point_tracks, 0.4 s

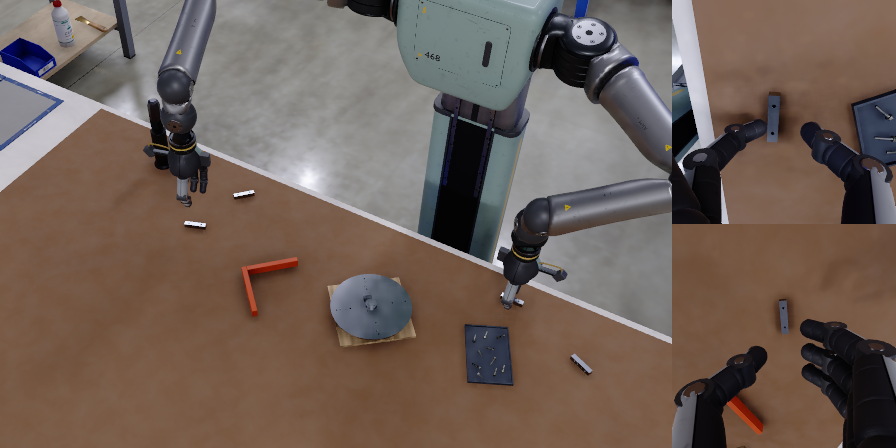R -342 -72 1922, -2 68 73, 15 -72 68, 30, tips 0 -24 145, 23 23 146, 0 23 146, -23 23 146. L 396 161 1841, -2 68 73, -49 63 -60, 29, tips 0 24 145, 23 -103 129, 0 -23 146, -23 -102 129. Base. Camera 1477, 2 -68 -73
0: (183.7, 154.4, 1.835)
1: (186.5, 199.9, 1.906)
2: (192.2, 185.2, 1.939)
3: (0.000, -0.024, 0.145)
4: (0.023, 0.023, 0.146)
5: (0.000, 0.023, 0.146)
6: (-0.023, 0.023, 0.146)
10: (521.5, 260.0, 1.753)
11: (507.4, 302.2, 1.826)
12: (515.3, 287.1, 1.856)
13: (0.000, 0.024, 0.145)
14: (0.023, -0.103, 0.129)
15: (0.000, -0.023, 0.146)
16: (-0.023, -0.102, 0.129)
base: (0.000, 0.000, 0.000)

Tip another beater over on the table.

0: (183.7, 154.3, 1.835)
1: (186.5, 199.8, 1.905)
2: (192.3, 185.0, 1.939)
10: (523.4, 254.0, 1.754)
11: (509.3, 296.4, 1.827)
12: (517.2, 281.3, 1.857)
13: (0.000, 0.025, 0.145)
15: (0.000, -0.023, 0.147)
16: (-0.023, -0.102, 0.130)
